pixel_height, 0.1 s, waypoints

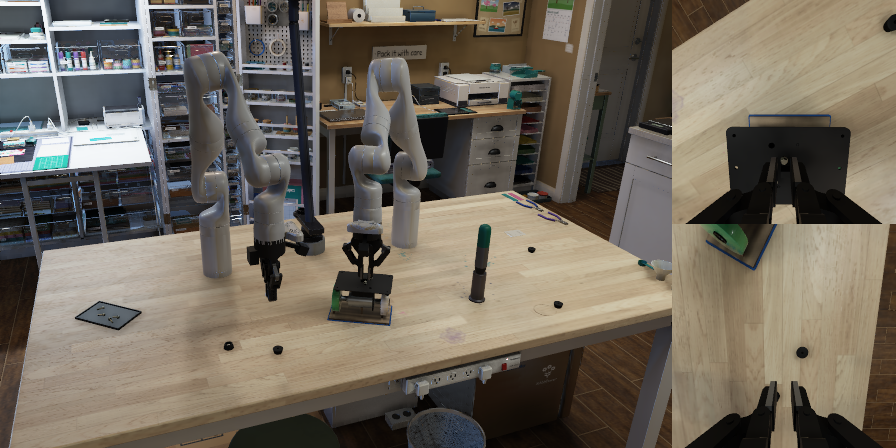R -152 731 1297, 0 100 -1, 36 -1 -93, 15. L 89 744 1432, 0 100 0, -99 0 15, 13. Camera 891, 0 39 92, 100 -1 0

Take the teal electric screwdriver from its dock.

R270289159500500500500 L365267154500499501500
